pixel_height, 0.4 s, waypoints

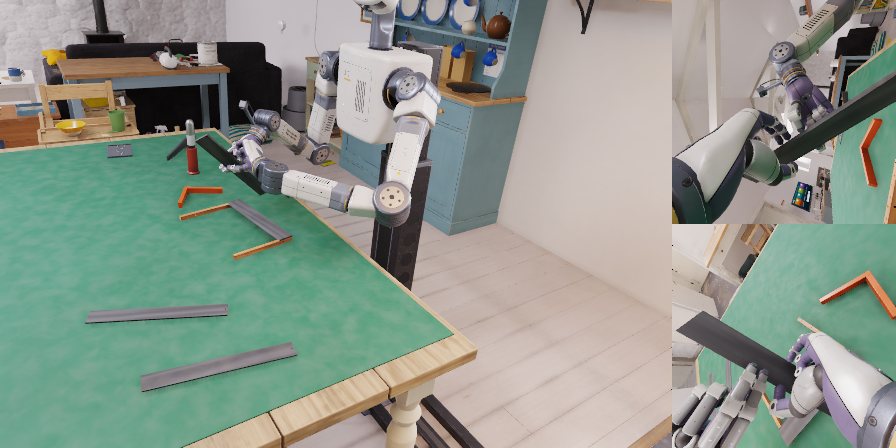R -273 560 1402, 13 30 -95, -83 55 6, 25, tips 17 20 107, 17 74 107, 6 45 63, -10 43 56, -22 42 51. L -277 523 1376, -85 36 40, -12 59 -80, 36, tips 15 -22 125, 24 -72 125, 7 -72 125, -10 -40 66, -21 -39 59. Base. Camera 733, 3 46 89, 100 -6 0

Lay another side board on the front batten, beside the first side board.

R236167173500500500485t500506498i501494498m500500501r500500500l500500501 L239158219500500500500t500500500i500500500m500500500r500500499l501500500 B500500500
